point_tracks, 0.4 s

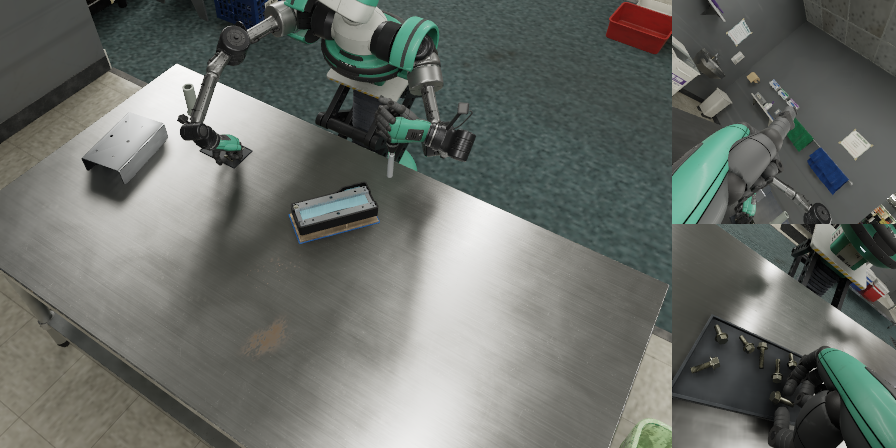R -346 -205 1912, -1 64 77, 75 -50 43, 5, tips 17 32 106, 18 61 108, 7 43 74, -10 40 66, -21 39 60. L 113 -299 1443, -56 -70 45, 81 -33 48, 0, tips 66 -95 79, 22 -43 75, 5 -41 74, -11 -38 72, -29 -43 73. Base. Camera 1349, -1 -63 -77
0: (223.4, 132.0, 1.820)
1: (225.3, 161.8, 1.907)
2: (231.7, 158.3, 1.917)
3: (0.017, 0.032, 0.106)
4: (0.018, 0.061, 0.108)
5: (0.007, 0.043, 0.074)
6: (-0.010, 0.040, 0.066)
7: (-0.021, 0.039, 0.060)
10: (411.0, 131.7, 1.389)
11: (384.1, 100.0, 1.448)
12: (377.8, 101.9, 1.438)
13: (0.066, -0.095, 0.079)
14: (0.022, -0.043, 0.075)
15: (0.005, -0.041, 0.074)
16: (-0.011, -0.038, 0.072)
17: (-0.029, -0.043, 0.073)
base: (0.000, 0.000, 0.000)

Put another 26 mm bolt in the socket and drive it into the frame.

0: (223.5, 132.8, 1.822)
1: (225.8, 162.4, 1.910)
2: (231.3, 159.3, 1.919)
3: (0.017, 0.035, 0.105)
4: (0.018, 0.058, 0.107)
7: (-0.021, 0.039, 0.059)
10: (411.1, 131.0, 1.388)
11: (384.1, 99.6, 1.448)
12: (377.8, 101.5, 1.438)
13: (0.064, -0.096, 0.079)
14: (0.022, -0.043, 0.072)
15: (0.005, -0.042, 0.069)
16: (-0.011, -0.039, 0.068)
17: (-0.029, -0.043, 0.072)
